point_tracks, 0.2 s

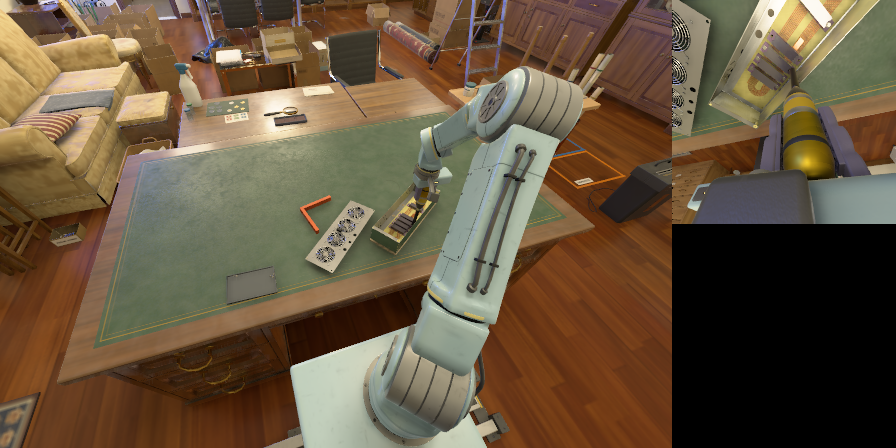R 259 -88 851, -1 64 77, 97 -17 15, 33. Base. Camera 1524, 0 -65 -76
0: (428.1, 164.2, 0.758)
1: (409.9, 196.2, 0.847)
2: (425.5, 193.6, 0.855)
base: (0.000, 0.000, 0.000)

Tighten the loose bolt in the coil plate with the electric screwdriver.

0: (428.0, 164.4, 0.759)
1: (414.7, 195.6, 0.850)
2: (420.7, 194.5, 0.853)
